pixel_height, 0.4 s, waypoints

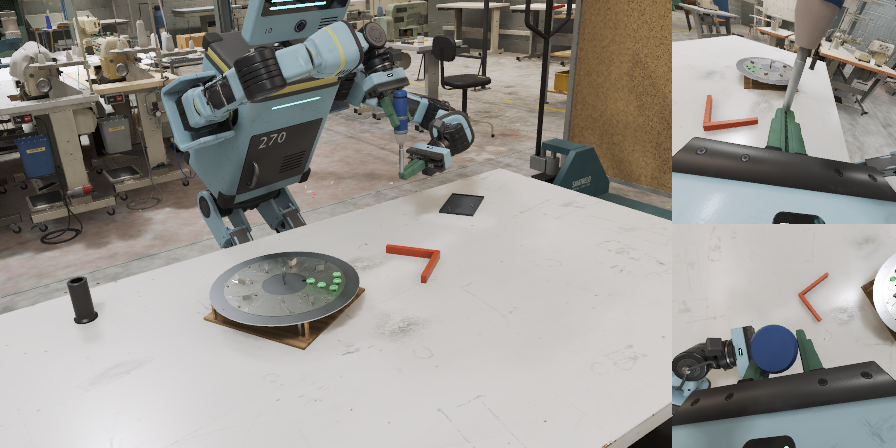R 138 347 1440, 34 86 -37, -74 0 -67, 34. L 147 490 1448, -72 22 -66, -67 1 74, 1. Base. Camera 645, -2 39 92, 100 6 0

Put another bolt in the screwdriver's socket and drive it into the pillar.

R400120296500500500466 L403173156486500516499 B500500500
